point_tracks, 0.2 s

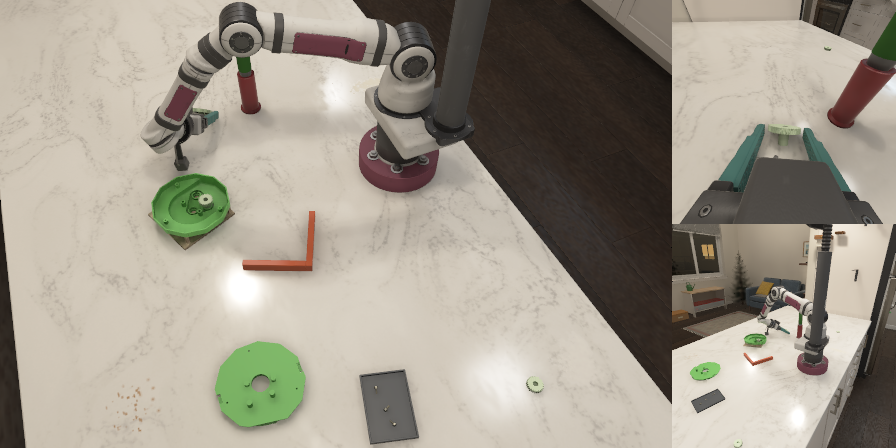R -312 -254 1356, 10 -34 94, 99 10 -8, 56. Camera 943, -1 -61 -80
0: (181.7, 122.4, 1.244)
1: (183.9, 111.9, 1.359)
2: (215.8, 114.5, 1.353)

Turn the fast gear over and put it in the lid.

0: (181.2, 114.5, 1.237)
1: (183.6, 111.1, 1.357)
2: (215.5, 113.7, 1.351)
